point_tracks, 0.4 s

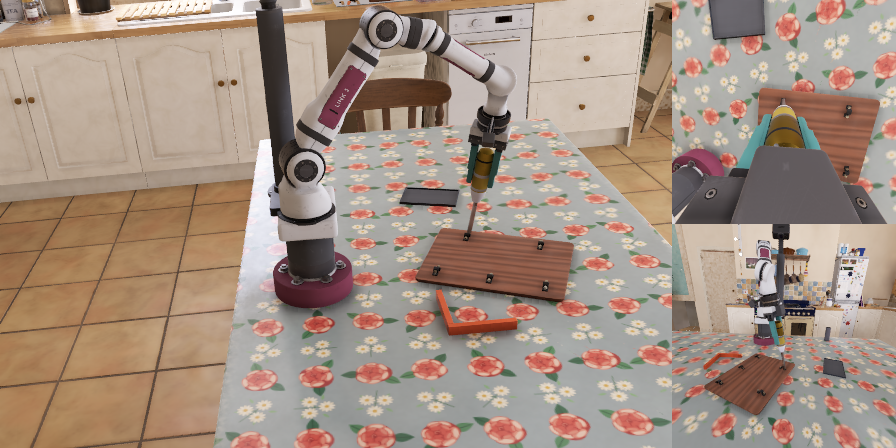R 323 -100 1580, -4 77 63, 93 26 -26, 36. Camera 819, -7 -89 -46
0: (489.1, 132.5, 1.504)
1: (467.2, 175.4, 1.587)
2: (491.9, 181.5, 1.572)

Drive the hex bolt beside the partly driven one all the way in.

0: (482.7, 129.8, 1.514)
1: (465.4, 174.8, 1.592)
2: (485.8, 178.9, 1.579)
